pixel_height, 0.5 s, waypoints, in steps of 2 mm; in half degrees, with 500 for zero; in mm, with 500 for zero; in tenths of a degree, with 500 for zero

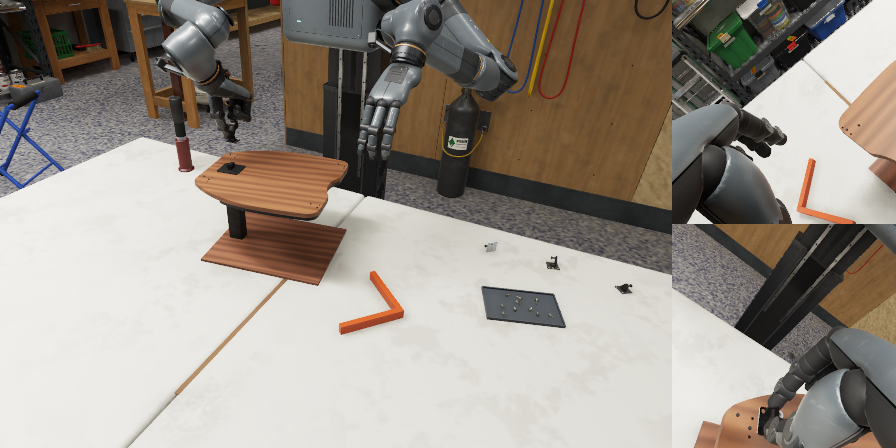R -225 396 1002, 0 100 0, 55 0 84, 0, tips 17 35 123, 24 57 125, 6 45 65, -13 42 58. L 92 340 839, 0 100 0, 46 0 89, 96, tips 17 13 122, 29 -106 123, 6 -107 125, -18 -107 121. Base. Camera 1406, 1 54 84, 100 -2 0

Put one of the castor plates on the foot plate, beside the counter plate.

R224140492499511501500t501507498i500493498m500500500r500499501 L379137533500500500500
